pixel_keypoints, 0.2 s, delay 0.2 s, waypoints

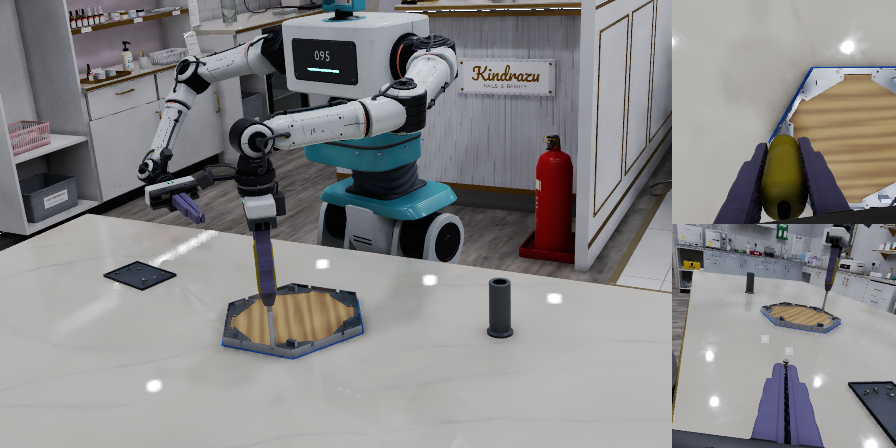R -333 -16 2024, 58 45 -68, -81 25 -53, 2. L -122 101 1468, 7 94 33, -19 -31 93, 34. Base. Camera 721, -7 -94 -34

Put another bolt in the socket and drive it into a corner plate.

R340456500366487499360489501 L423496502429585499432599506 B499500500
